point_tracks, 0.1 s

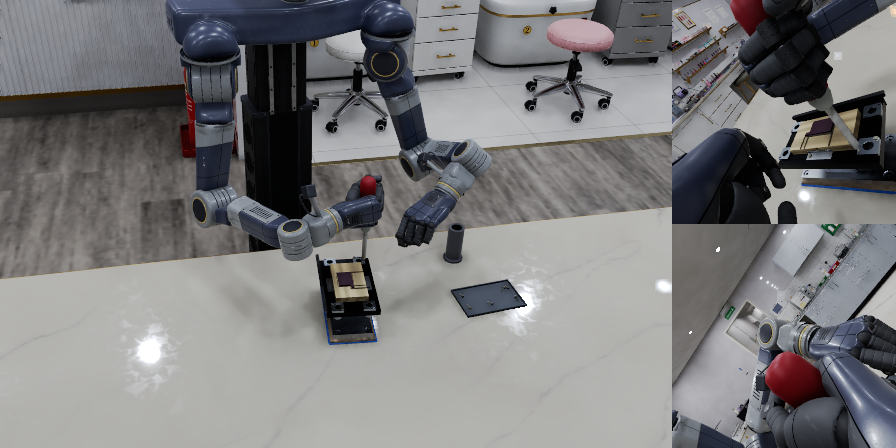R 84 -93 1692, 30 -62 73, 95 12 -28, 0, tips 35 63 103, 20 35 71, 6 36 68, -9 32 63, -22 31 60. L 162 52 1687, -23 90 38, 68 -13 72, 5, tips 18 -32 106, 18 -62 108, 7 -44 74, -10 -41 66, -21 -39 60. Base. Camera 1149, 2 -82 -57
0: (358.2, 214.1, 1.604)
1: (368.7, 180.4, 1.694)
2: (377.5, 181.4, 1.689)
3: (0.035, 0.063, 0.103)
4: (0.020, 0.035, 0.071)
5: (0.006, 0.036, 0.068)
6: (-0.009, 0.032, 0.063)
7: (-0.022, 0.031, 0.060)
10: (423.6, 196.9, 1.641)
11: (412.4, 245.7, 1.696)
12: (405.3, 247.5, 1.678)
13: (0.018, -0.032, 0.106)
14: (0.018, -0.062, 0.108)
15: (0.007, -0.044, 0.074)
16: (-0.010, -0.041, 0.066)
17: (-0.021, -0.039, 0.060)
base: (0.000, 0.000, 0.000)

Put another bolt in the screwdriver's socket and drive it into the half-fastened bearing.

0: (357.3, 214.5, 1.604)
1: (367.8, 180.8, 1.694)
2: (376.6, 181.7, 1.688)
3: (0.034, 0.065, 0.102)
4: (0.022, 0.045, 0.055)
5: (0.006, 0.045, 0.056)
6: (-0.010, 0.043, 0.054)
7: (-0.023, 0.041, 0.048)
10: (423.6, 196.8, 1.642)
11: (412.3, 245.6, 1.696)
12: (405.3, 247.4, 1.678)
17: (-0.022, -0.039, 0.060)
